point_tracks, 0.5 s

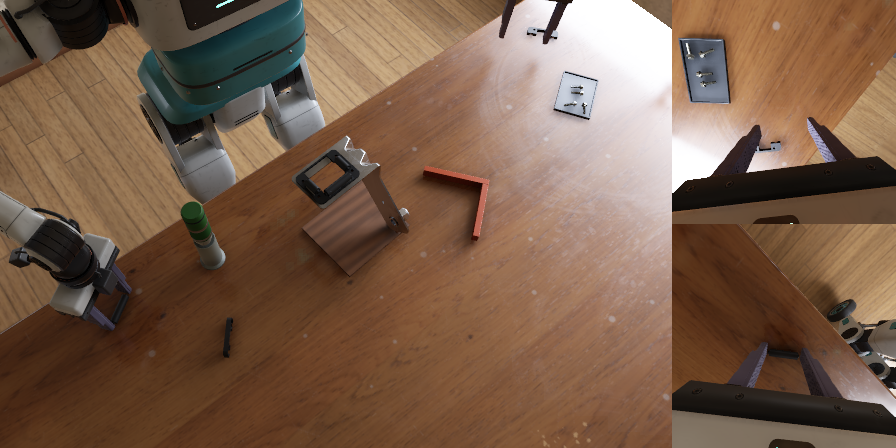R -401 149 1107, 1 46 89, 26 -86 44, 62. L 424 -427 1371, 0 45 89, -98 -17 8, 86. Base. Camera 1828, 0 -46 -89
0: (89.6, 280.3, 1.000)
1: (103.9, 326.1, 1.089)
2: (123.1, 284.8, 1.125)
10: (539.6, -9.5, 1.265)
11: (499.9, 29.6, 1.376)
12: (547.4, 36.2, 1.367)
base: (0.000, 0.000, 0.000)

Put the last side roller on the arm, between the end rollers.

0: (89.5, 280.2, 1.000)
1: (104.9, 323.9, 1.091)
2: (122.1, 286.8, 1.123)
